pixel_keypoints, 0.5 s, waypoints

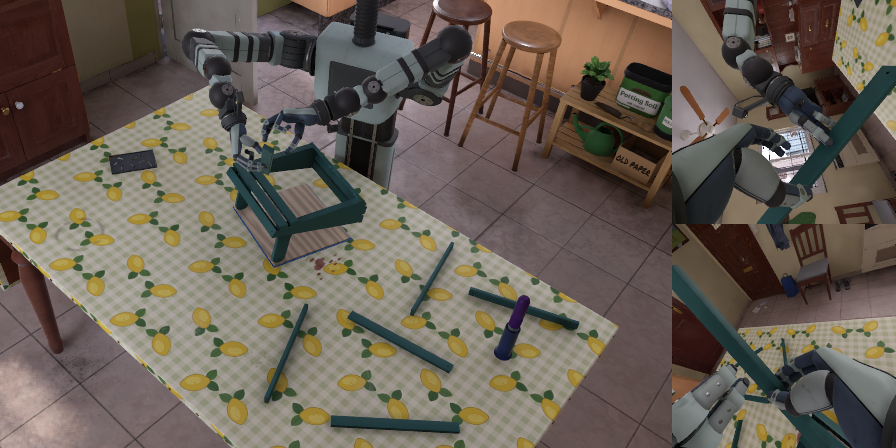R -179 -155 1667, 86 50 3, -49 86 -17, 5, tips 13 31 105, 20 49 105, 5 48 106, -8 36 47. L -142 -196 1624, -49 86 -17, 87 50 3, 50, tips 12 -8 105, 20 -70 106, 5 -70 105, -8 -34 55. Base. Camera 1449, 7 -72 -69

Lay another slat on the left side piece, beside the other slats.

R388368495432400495428409496t501520492i498490496m499489494r500499501 L464318500454390500426367500t500500500i500500500m500499500r500500500 B500500500
